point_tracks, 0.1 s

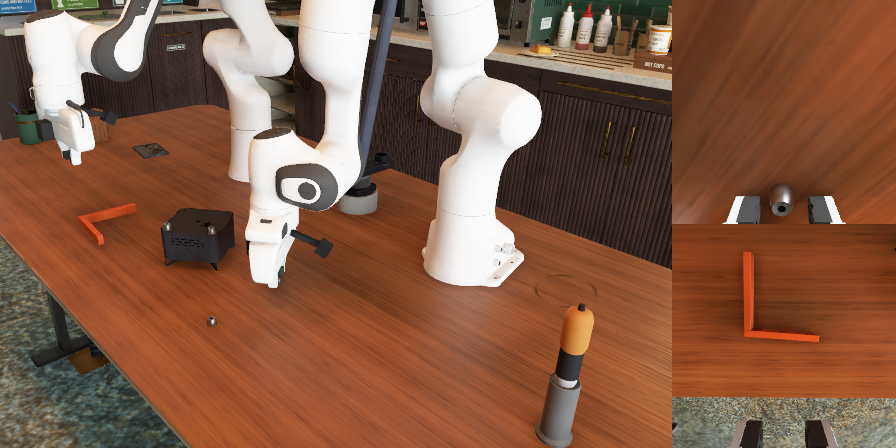R -555 -143 1262, -1 90 43, 68 33 -66, 28. L -115 97 1165, -1 90 43, -16 42 -89, 32. Camera 1368, 1 -90 -43
0: (59.6, 97.9, 1.210)
1: (65.6, 151.9, 1.278)
2: (74.5, 157.6, 1.246)
10: (273.8, 216.8, 1.113)
11: (272.2, 280.0, 1.141)
12: (278.9, 266.6, 1.188)

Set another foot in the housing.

10: (274.3, 217.4, 1.114)
11: (272.7, 280.5, 1.142)
12: (279.4, 267.1, 1.189)
